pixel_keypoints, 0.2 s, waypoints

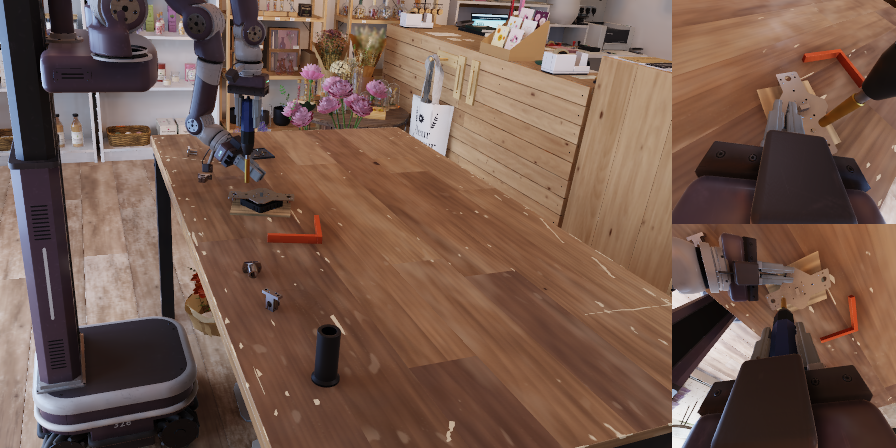R -226 -263 1622, -7 91 41, 99 13 -11, 33. L -213 -136 1736, 75 65 -12, -41 30 -86, 7. Base. Camera 1426, 7 -91 -40

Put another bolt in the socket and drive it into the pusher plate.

R416259499407328498424331499 L389371509418415511422413517 B500500500
